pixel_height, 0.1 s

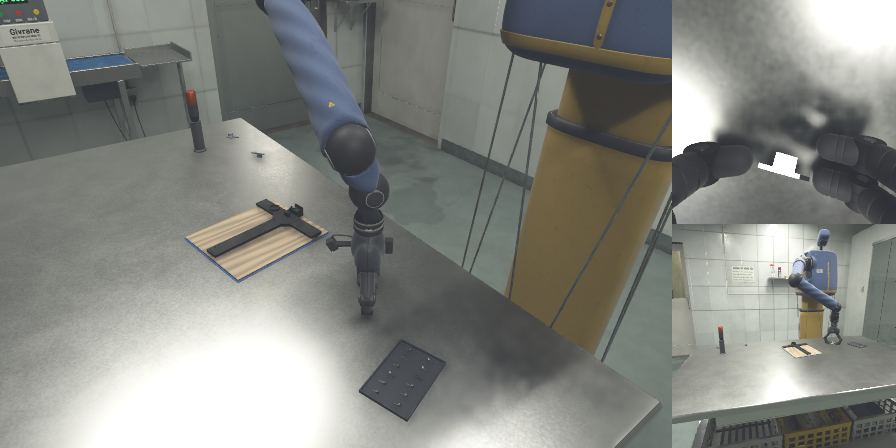R 71 666 746, 3 100 0, 8 -1 100, 48, tips 0 -36 159, 15 35 160, -15 35 160. Base. Camera 669, 0 54 84, 100 0 0

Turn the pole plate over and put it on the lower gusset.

R367295003500500500498t500503500i500497500m500498500
